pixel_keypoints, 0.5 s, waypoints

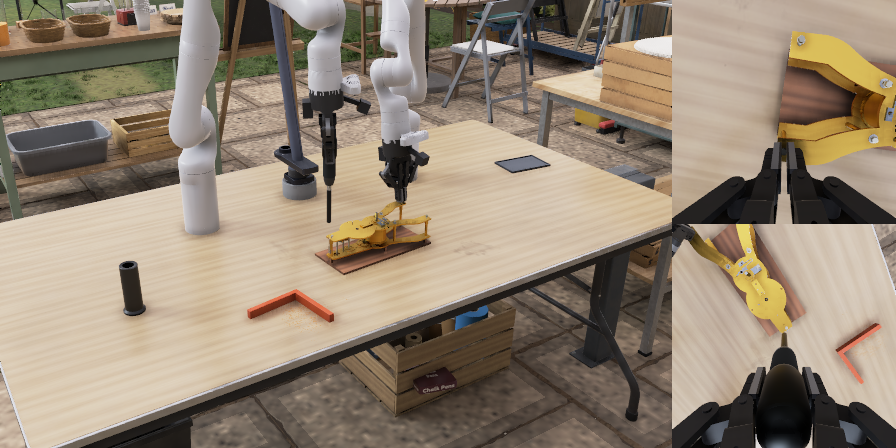R -15 -166 1679, 5 89 45, 3 45 -89, 34. L 168 -83 1931, 10 94 33, -73 30 -62, 4. Camera 876, -1 -90 -44

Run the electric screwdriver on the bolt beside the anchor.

R490312500492383497493393502 L560385500561453502565450499
